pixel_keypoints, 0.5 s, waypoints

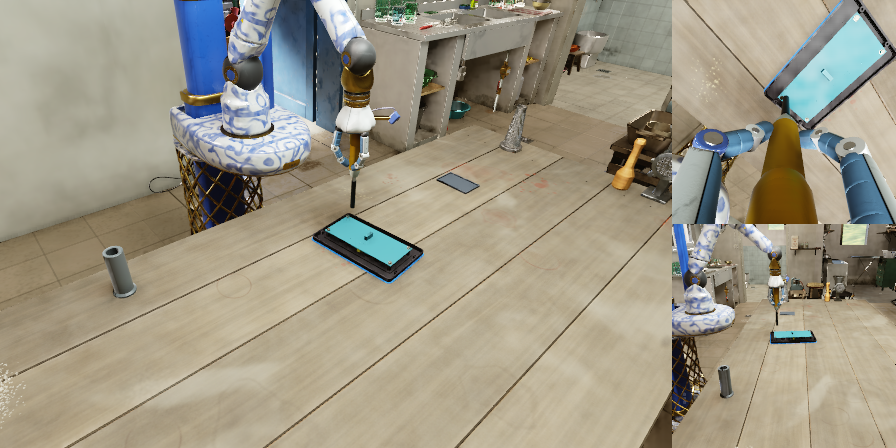R 44 -153 1075, -2 81 59, -48 51 -71, 21, tips 0 -20 146, 10 17 145, -15 7 145. Base. Camera 679, 4 -82 -57

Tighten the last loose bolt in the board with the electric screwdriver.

R516333507518396509510408505t500533478i468471466m537480466 B500500500
